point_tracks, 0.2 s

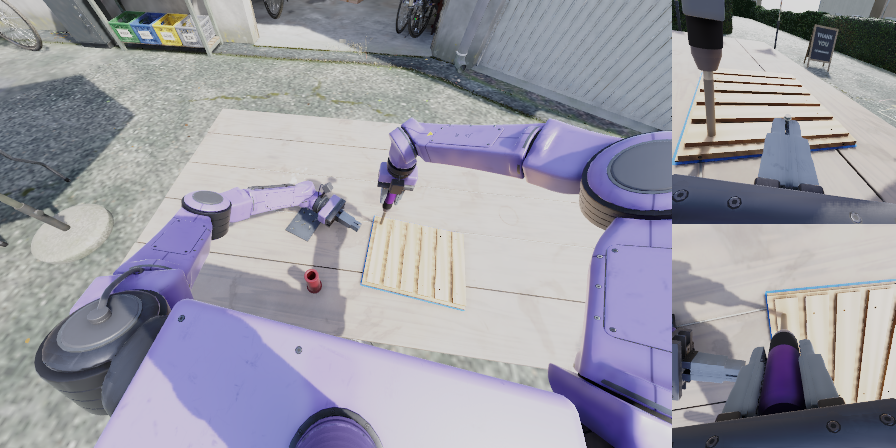R 161 -76 673, 0 51 86, 99 13 -8, 31. L 67 7 729, 83 53 -17, -54 73 -42, 2. Base. Camera 1468, 0 -51 -86
0: (398.1, 169.1, 0.569)
1: (380.0, 196.6, 0.675)
2: (397.0, 198.7, 0.671)
10: (325.1, 206.2, 0.749)
11: (353.8, 227.7, 0.724)
12: (357.2, 222.8, 0.734)
base: (0.000, 0.000, 0.000)

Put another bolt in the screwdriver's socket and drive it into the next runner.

0: (398.1, 168.6, 0.568)
1: (381.5, 196.4, 0.673)
2: (395.2, 198.1, 0.670)
10: (325.2, 206.2, 0.750)
11: (354.0, 227.4, 0.725)
12: (357.1, 222.9, 0.734)
